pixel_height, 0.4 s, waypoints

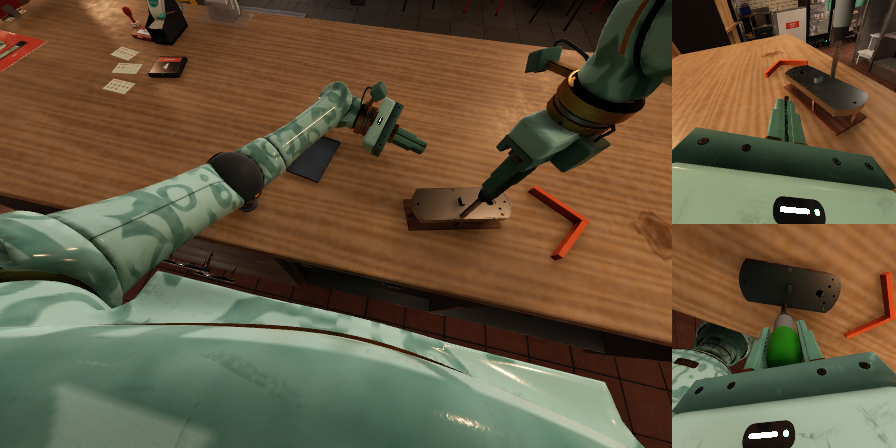R 269 298 214, 0 100 -1, 92 0 40, 35. L 190 391 370, 90 19 -40, -44 34 -83, 2. Base. Camera 484, 0 91 41, 100 0 0

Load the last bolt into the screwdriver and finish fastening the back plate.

R501180182500500500490 L419146094500499500498 B500500500
